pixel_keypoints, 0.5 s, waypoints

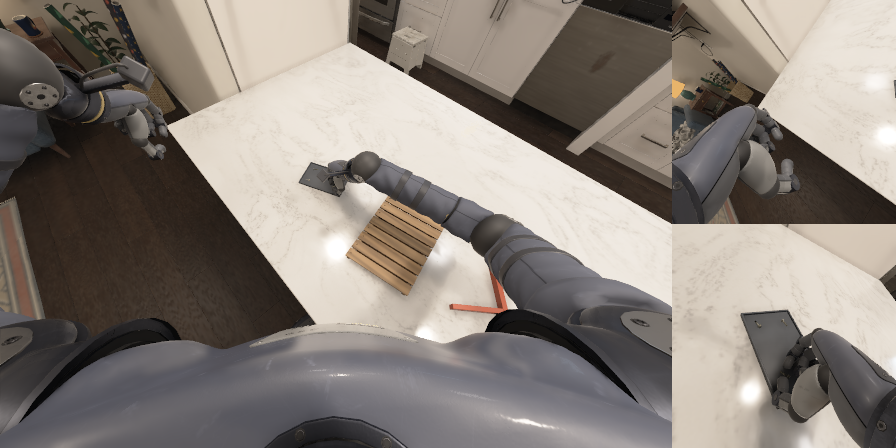R -10 -118 737, -16 51 84, -35 -83 44, 5, tips 17 33 106, 18 61 108, 7 44 74, -10 40 66, -21 39 60. L -341 -157 447, 0 47 89, 23 86 -45, 18, tips 17 -24 106, 17 -70 108, 6 -44 74, -10 -40 66, -22 -39 59. Base. Camera 596, 0 -47 -89

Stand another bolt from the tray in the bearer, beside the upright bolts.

R502405503497448506496444500t501507497i501493497m500500496r500500496l500500496 L277290501328389504331374498t500500500i500500500m500500500r500500499l500500500 B500500500
